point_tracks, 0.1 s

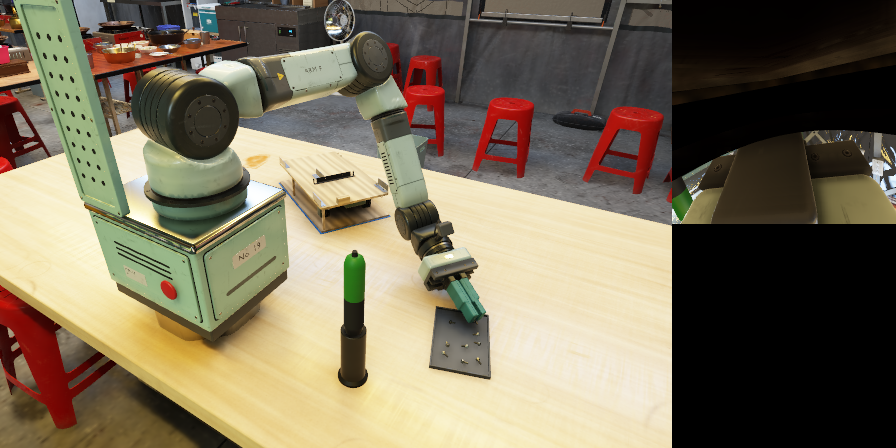R 246 157 804, 36 75 -56, 93 -20 32, 6. Camera 579, -1 -86 -51
0: (440.3, 258.1, 0.871)
1: (467.1, 313.2, 0.799)
2: (479.1, 309.4, 0.808)

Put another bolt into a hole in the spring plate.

0: (439.4, 246.4, 0.863)
1: (466.6, 301.4, 0.794)
2: (476.1, 298.6, 0.800)
